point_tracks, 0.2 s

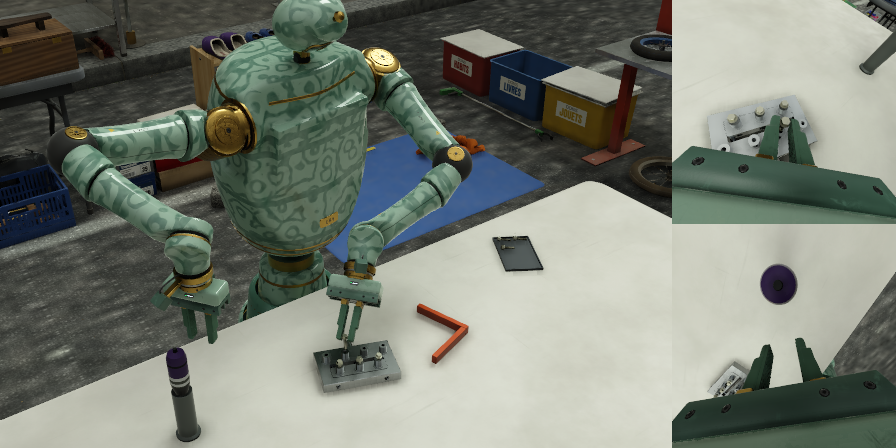R -251 205 1431, 2 85 53, -94 -17 30, 32. L 21 233 1599, -21 94 -28, -96 -14 25, 13. Base. Camera 1132, -1 -84 -54
0: (193.9, 280.9, 1.367)
1: (213.7, 335.4, 1.424)
2: (189.0, 329.5, 1.439)
10: (356.7, 279.3, 1.632)
11: (337.5, 332.8, 1.603)
12: (352.9, 335.6, 1.594)
base: (0.000, 0.000, 0.000)

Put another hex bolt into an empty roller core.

0: (193.9, 280.9, 1.367)
1: (213.7, 335.4, 1.424)
2: (189.1, 329.4, 1.439)
10: (356.2, 280.2, 1.634)
11: (340.0, 334.1, 1.603)
12: (349.4, 335.8, 1.598)
